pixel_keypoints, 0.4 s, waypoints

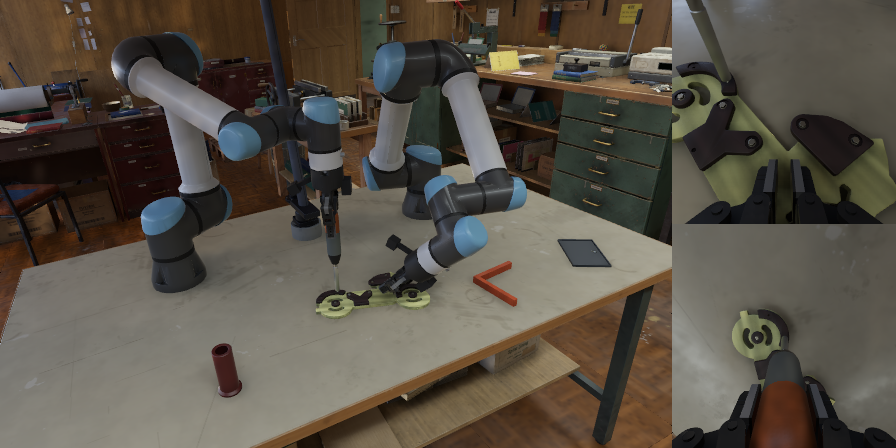R -10 3 1098, 8 90 42, 10 -43 90, 35. L 133 154 1155, -54 47 69, 57 -40 72, 10. Camera 1445, -7 -90 -44

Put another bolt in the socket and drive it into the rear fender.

R491432502495505515495499488 L582562502554586505547597500
